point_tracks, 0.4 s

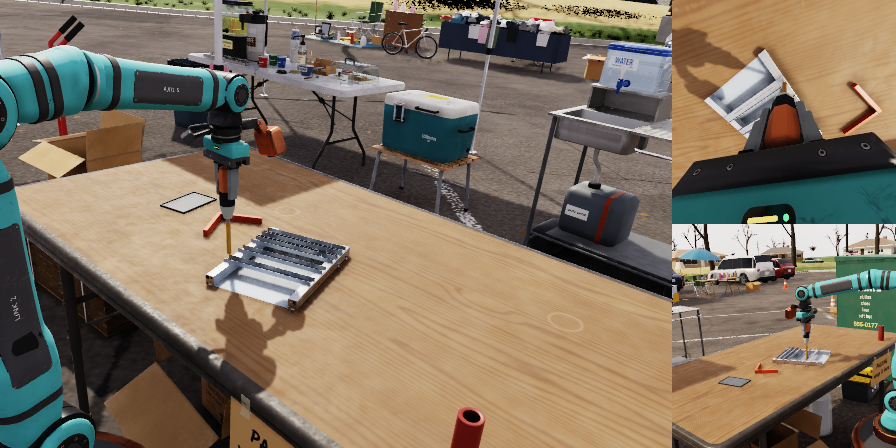R -249 -74 1269, -6 92 39, -71 -32 63, 34. Base. Camera 659, 8 -91 -40
0: (224.9, 138.9, 1.222)
1: (232.8, 193.7, 1.252)
2: (218.8, 187.1, 1.286)
base: (0.000, 0.000, 0.000)

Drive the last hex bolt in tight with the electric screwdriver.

0: (224.3, 142.9, 1.222)
1: (230.8, 196.9, 1.256)
2: (219.6, 191.5, 1.283)
